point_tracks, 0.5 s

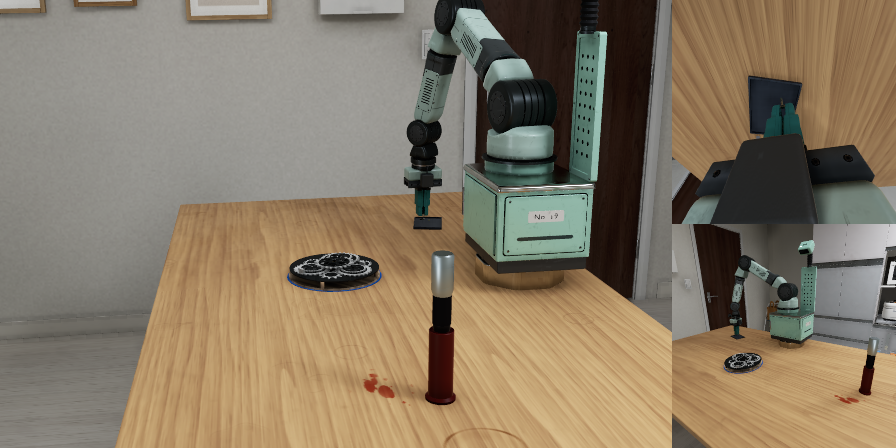R 239 -38 2226, 1 95 31, -98 7 -19, 6. Camera 594, -2 -97 -26
0: (422.1, 167.6, 2.188)
1: (425.4, 209.1, 2.228)
2: (416.4, 209.8, 2.223)

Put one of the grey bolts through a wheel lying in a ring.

0: (403.1, 167.0, 2.095)
1: (399.8, 204.7, 2.166)
2: (393.1, 205.4, 2.159)
